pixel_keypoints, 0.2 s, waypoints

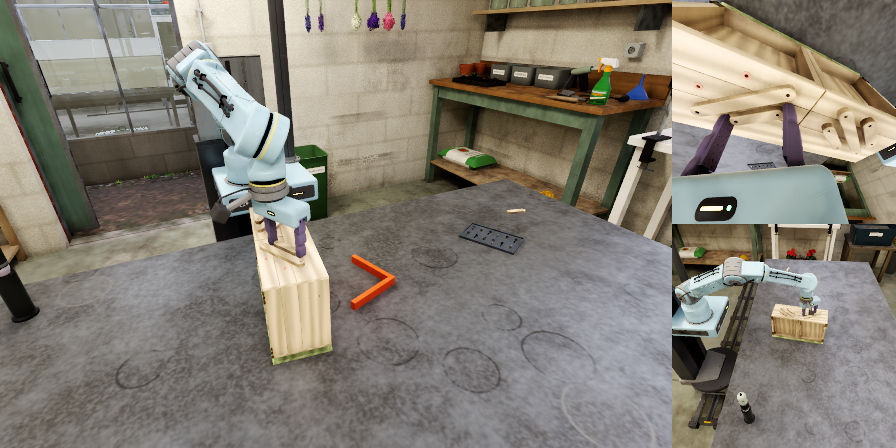R -114 27 663, 3 88 48, -79 -28 55, 60. Base. Camera 521, -2 -88 -48

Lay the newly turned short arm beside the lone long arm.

R431430500453529503425512497 B499500500
